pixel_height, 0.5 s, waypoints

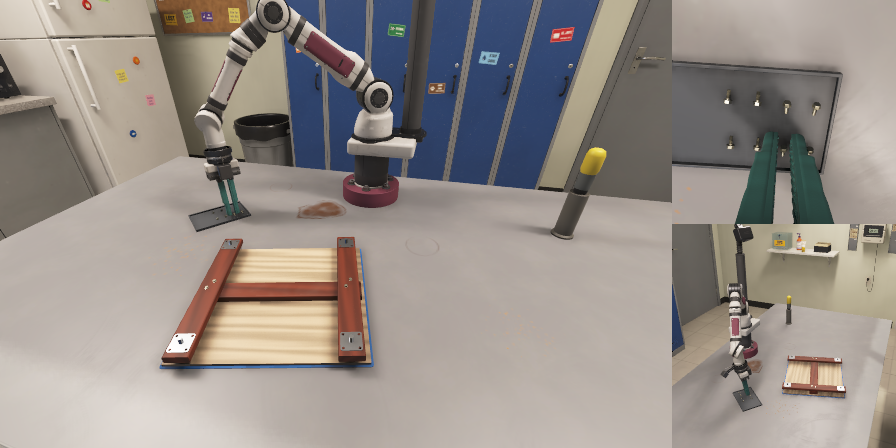R -299 418 766, 7 99 -11, 85 0 53, 10. Camera 434, -1 52 85, 100 2 0

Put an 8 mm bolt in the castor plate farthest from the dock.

R232209015500499500490
